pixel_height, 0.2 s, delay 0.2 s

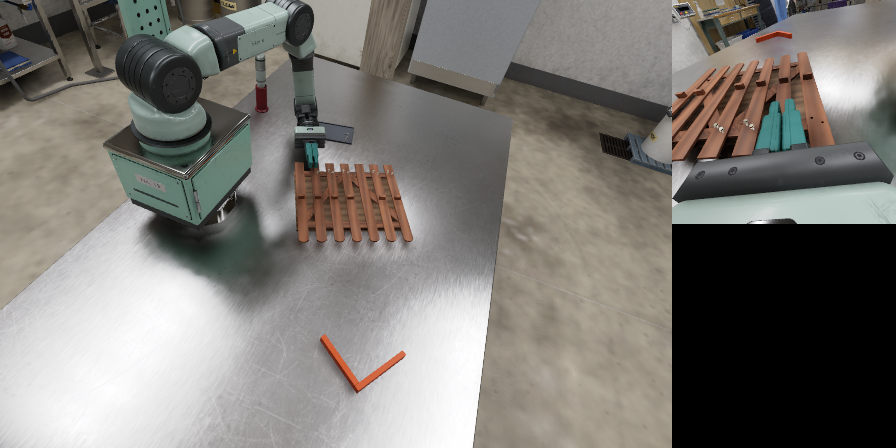R 19 725 867, 16 20 -97, -99 0 -17, 6. Camera 773, 9 75 65, 99 -12 0

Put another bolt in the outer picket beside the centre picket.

R312162045500500500494
